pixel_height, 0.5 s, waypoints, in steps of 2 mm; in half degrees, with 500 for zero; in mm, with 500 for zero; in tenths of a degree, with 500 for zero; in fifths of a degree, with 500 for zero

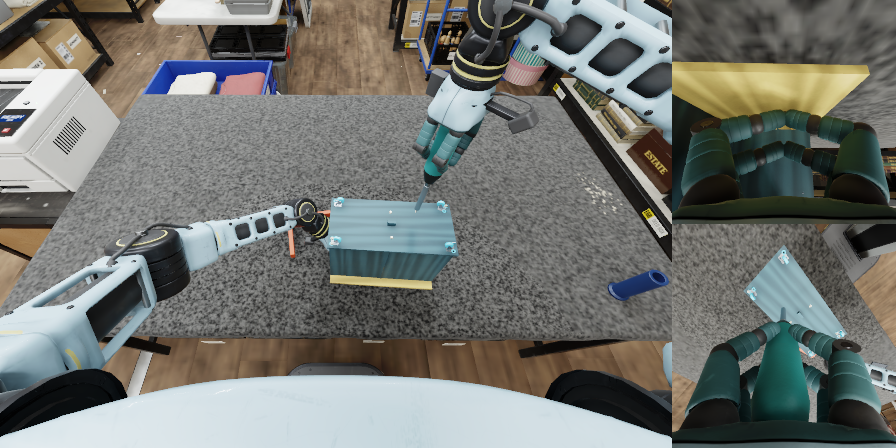R 169 321 330, 0 100 1, -71 1 -70, 7, tips 22 -11 128, 19 12 129, -19 6 127, -19 -9 128. L 59 682 340, 66 75 -4, 6 0 100, 0, tips 19 7 108, 19 -5 107, -19 -6 108, -19 6 108. Base. Head 0 58. Camera 1458, 0 85 53, 100 0 0

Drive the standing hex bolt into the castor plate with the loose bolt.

R474147571500501501493t496521488i500467478m500473480r500529479 L356248388t500498499i500504498m500504497r500496497 B500499500
